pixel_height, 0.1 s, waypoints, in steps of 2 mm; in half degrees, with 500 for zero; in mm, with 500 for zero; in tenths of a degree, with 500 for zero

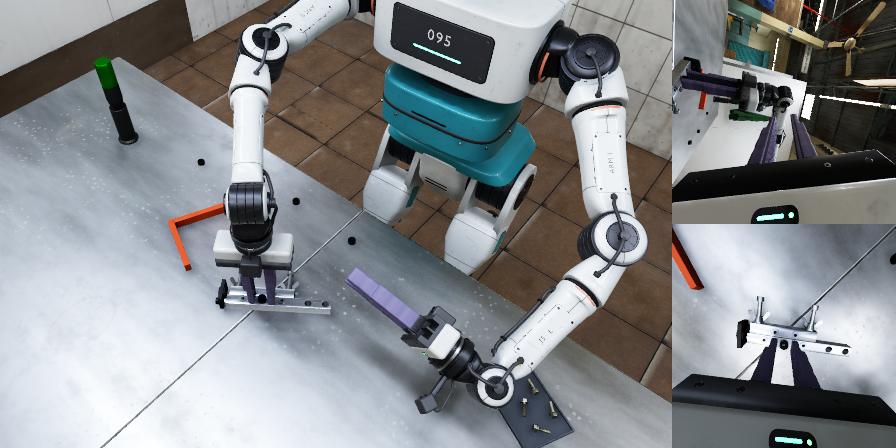R -134 924 605, 0 100 0, 100 0 -6, 25. L 37 735 513, -79 -35 51, 7 -87 -49, 26. Base. Camera 1723, 1 76 65, 100 -1 0

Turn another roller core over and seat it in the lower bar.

R260290406 L355278495500500500500 B500500500
